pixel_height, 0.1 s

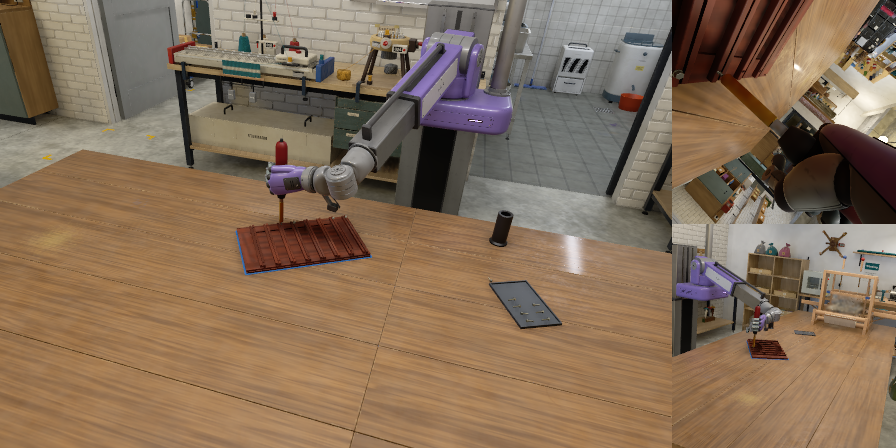R -139 525 1110, -40 9 91, -89 19 -41, 0, tips 36 64 103, 19 31 74, 5 29 74, -8 26 68, -20 28 66. Base. Camera 663, 3 52 86, 100 -5 0

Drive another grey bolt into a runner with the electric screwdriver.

R273174137499500500500t498502499i501499497m500500500r499500499l502501486 B500500500
